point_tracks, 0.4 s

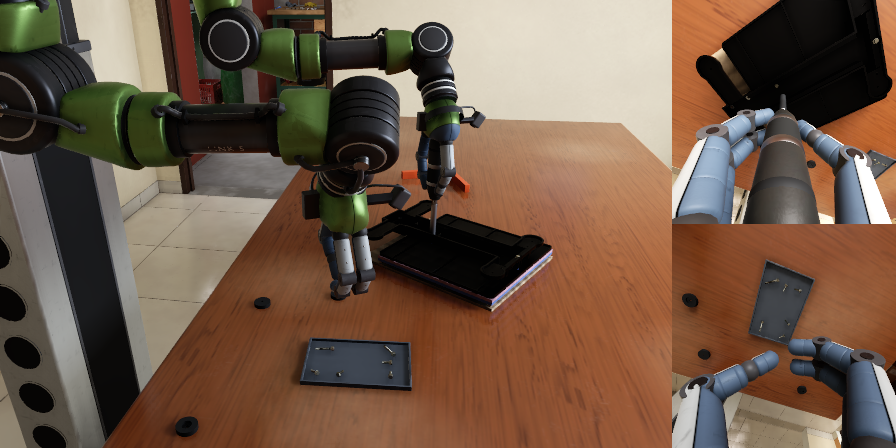R 7 78 709, 1 91 42, 32 40 -86, 9, tips 0 -14 130, 12 13 131, -12 13 131. L 180 -72 1013, -1 91 41, 23 41 -88, 20, tips 0 19 145, 12 -19 145, -12 -16 145. Base. Camera 511, -2 -91 -42
0: (339.7, 196.7, 0.658)
1: (337.0, 278.8, 0.721)
2: (344.7, 290.2, 0.696)
3: (0.000, -0.014, 0.130)
4: (0.012, 0.013, 0.131)
5: (-0.012, 0.013, 0.131)
10: (439.9, 117.6, 0.963)
11: (438.5, 186.9, 0.995)
12: (430.0, 179.4, 1.030)
13: (0.000, 0.019, 0.145)
14: (0.012, -0.019, 0.145)
15: (-0.012, -0.016, 0.145)
base: (0.000, 0.000, 0.000)

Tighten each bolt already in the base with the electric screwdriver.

0: (339.9, 196.8, 0.658)
1: (337.2, 278.9, 0.721)
2: (344.9, 290.3, 0.696)
3: (0.000, -0.013, 0.130)
4: (0.012, 0.012, 0.131)
5: (-0.012, 0.012, 0.131)
10: (439.9, 112.8, 0.959)
11: (436.7, 181.0, 0.998)
12: (431.3, 176.4, 1.020)
13: (0.000, -0.013, 0.129)
14: (0.012, 0.006, 0.134)
15: (-0.012, 0.006, 0.135)
